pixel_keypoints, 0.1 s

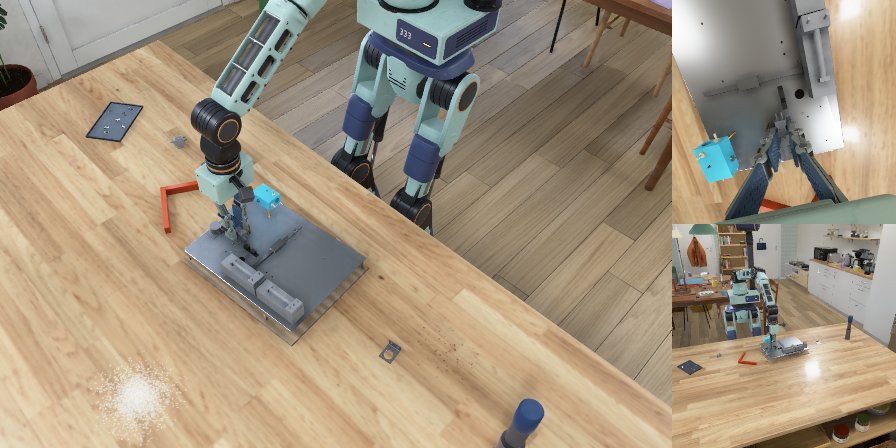R -211 7 1234, -1 66 75, -62 58 -52, 15. Base. Camera 1765, 0 -66 -75

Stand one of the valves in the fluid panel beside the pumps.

R392445503403500500396509506 B500500500
